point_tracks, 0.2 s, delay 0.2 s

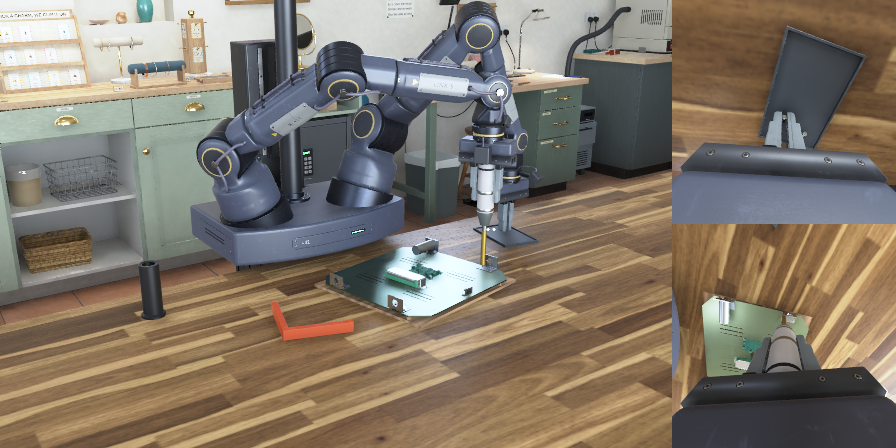R 318 -61 1579, 2 95 31, 88 13 -45, 35. L 431 4 1901, 2 95 31, -84 18 -51, 6. Base. Camera 614, -2 -95 -31
0: (487.3, 138.5, 1.541)
1: (472.3, 192.8, 1.591)
2: (497.5, 195.7, 1.566)
10: (506.3, 179.2, 1.864)
11: (500.1, 225.6, 1.894)
12: (507.4, 223.8, 1.907)
base: (0.000, 0.000, 0.000)

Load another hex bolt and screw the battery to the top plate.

0: (487.2, 138.8, 1.541)
1: (480.1, 194.0, 1.583)
2: (489.2, 195.1, 1.574)
10: (508.9, 179.2, 1.859)
11: (503.5, 225.6, 1.891)
12: (509.1, 224.1, 1.901)
